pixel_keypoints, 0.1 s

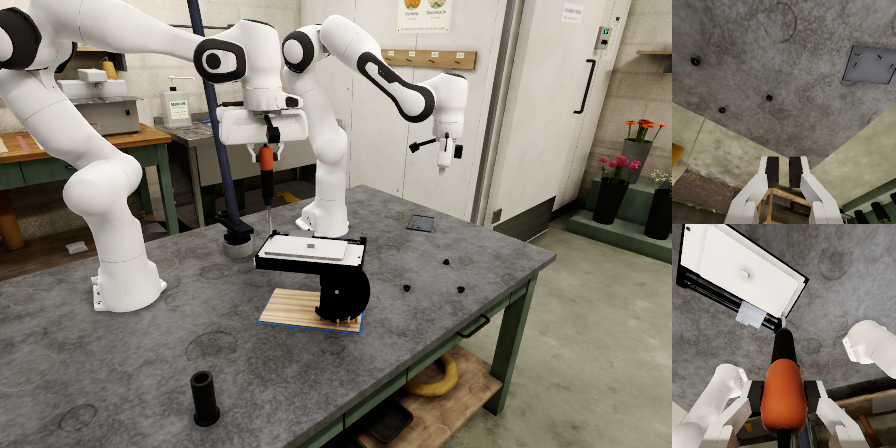R -166 -161 944, -1 92 39, -93 13 -33, 34. L 333 -169 1255, -2 91 41, 25 -39 89, 9. Camera 649, 2 -91 -41

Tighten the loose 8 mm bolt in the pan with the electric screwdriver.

R426323505439400503420402506 L609361500604416503604421497
